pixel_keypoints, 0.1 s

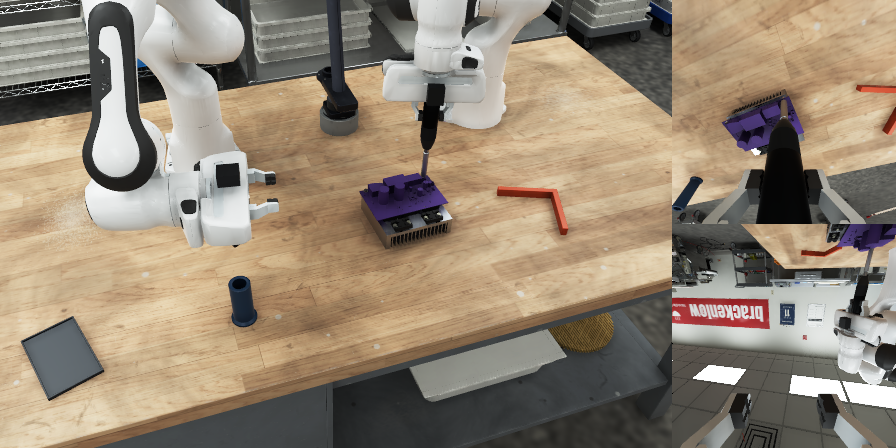R -109 -53 1027, 99 -9 10, -14 -67 73, 56. L 194 -223 1273, 0 80 60, 100 3 -3, 34. Camera 917, 0 -74 -68

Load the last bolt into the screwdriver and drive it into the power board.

R360460500 L599256503598339504588339503
